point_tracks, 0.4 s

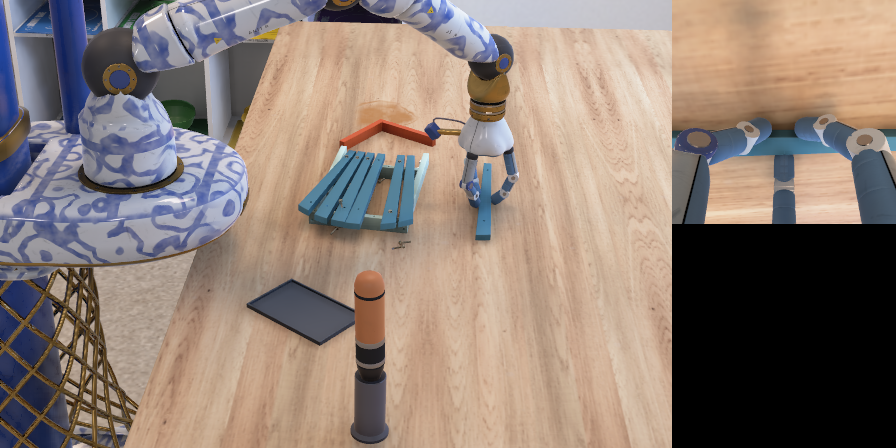R 252 -50 1929, 1 88 48, 64 -37 67, 25, tips 0 -21 147, 18 9 146, -18 11 147. Base. Camera 903, 0 -88 -48
0: (485.2, 130.3, 1.871)
1: (474.2, 198.9, 1.914)
2: (488.7, 189.6, 1.944)
3: (0.000, -0.021, 0.147)
4: (0.018, 0.009, 0.146)
5: (-0.018, 0.011, 0.147)
base: (0.000, 0.000, 0.000)

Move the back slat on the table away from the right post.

0: (486.2, 119.4, 1.825)
1: (477.3, 188.4, 1.872)
2: (487.3, 182.1, 1.892)
3: (0.000, -0.018, 0.145)
4: (0.015, 0.008, 0.145)
5: (-0.013, 0.007, 0.144)
